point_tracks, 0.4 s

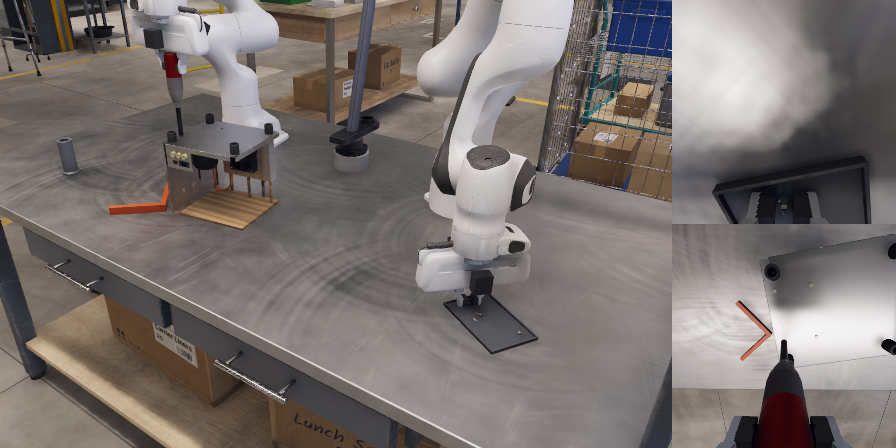R -352 -342 1253, -1 88 48, 81 29 -51, 34. L 244 137 1064, 0 88 48, 99 -7 13, 11. Camera 1408, 0 -88 -48
0: (164.8, 6.0, 1.195)
1: (163.8, 62.8, 1.267)
2: (180.7, 66.5, 1.239)
10: (475.5, 241.1, 1.007)
11: (476.1, 296.9, 1.066)
12: (459.9, 298.4, 1.062)

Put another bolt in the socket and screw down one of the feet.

0: (164.5, 7.7, 1.196)
1: (169.0, 65.5, 1.259)
2: (175.4, 66.9, 1.249)
10: (477.9, 243.4, 0.997)
11: (478.4, 299.5, 1.057)
12: (462.0, 301.0, 1.052)
